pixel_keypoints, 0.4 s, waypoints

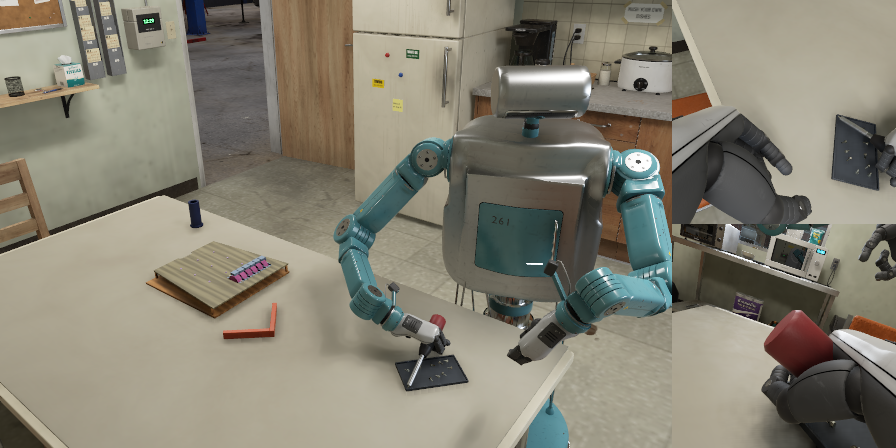R 255 313 1404, 52 70 50, 68 2 -74, 0, tips 35 65 102, 20 39 67, 5 39 66. L 367 241 1151, -8 30 95, 65 -71 27, 14, tips 15 -26 124, 15 -68 125, 7 -44 74. Base. Camera 899, -3 -90 -43

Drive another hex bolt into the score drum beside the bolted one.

R581642499599686499606688499t499503499i502508491m501508492 L705668500684670499677685501t500500500i500500500m500500500 B500500500
